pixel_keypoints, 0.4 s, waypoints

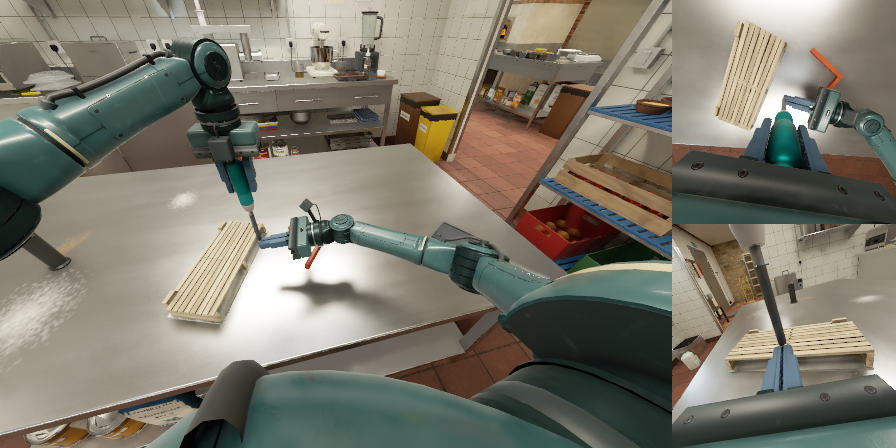R -187 50 585, -98 18 4, -9 -67 74, 2. L -197 -80 469, 0 74 67, 100 -6 7, 35. Base. Head -21 42. Camera 528, 0 -74 -67

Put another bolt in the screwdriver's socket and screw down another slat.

R474514500428529506430524496 L387352498411440496401441501 B500500500
